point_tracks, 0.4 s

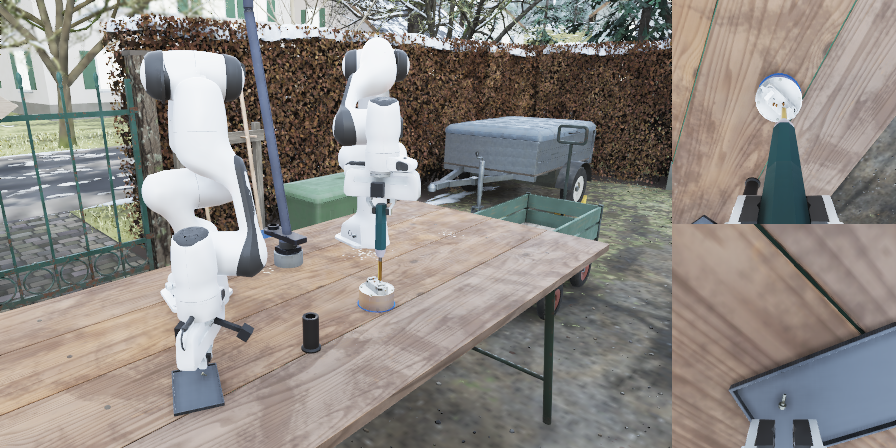R -280 288 1027, 2 95 30, -7 30 -95, 11. L 120 -38 1273, 1 96 29, 94 9 -33, 28. Camera 1387, 0 -95 -30
0: (198.4, 307.4, 0.991)
1: (206.5, 353.7, 1.042)
2: (201.7, 362.0, 1.012)
10: (381.2, 163.7, 1.238)
11: (389.0, 209.4, 1.265)
12: (371.5, 207.9, 1.281)

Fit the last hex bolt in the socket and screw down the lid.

0: (198.6, 316.0, 0.999)
1: (206.1, 361.9, 1.049)
2: (201.0, 370.3, 1.020)
10: (381.2, 163.3, 1.238)
11: (383.9, 208.6, 1.269)
12: (376.5, 207.9, 1.276)
